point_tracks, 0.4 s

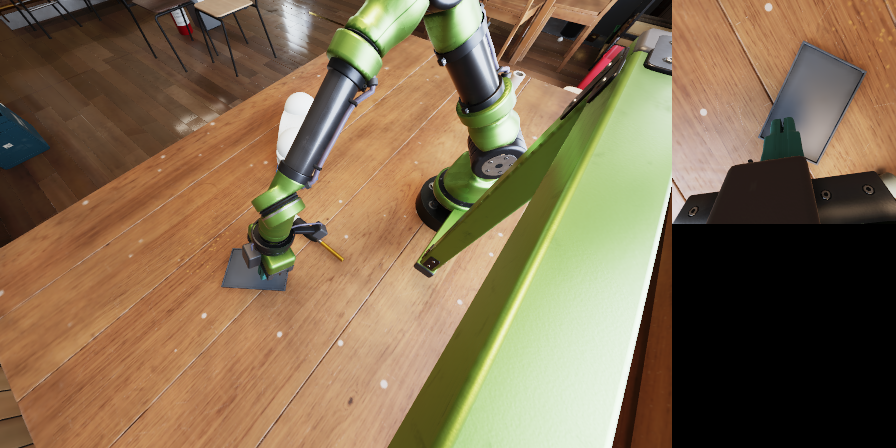R -148 101 477, -31 59 75, -53 -76 37, 2. Camera 527, 0 -47 -88
0: (271.1, 240.3, 0.388)
1: (267.5, 274.5, 0.473)
2: (263.3, 265.9, 0.482)

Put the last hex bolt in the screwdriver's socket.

0: (292.7, 229.2, 0.376)
1: (293.3, 267.5, 0.463)
2: (285.1, 262.9, 0.466)
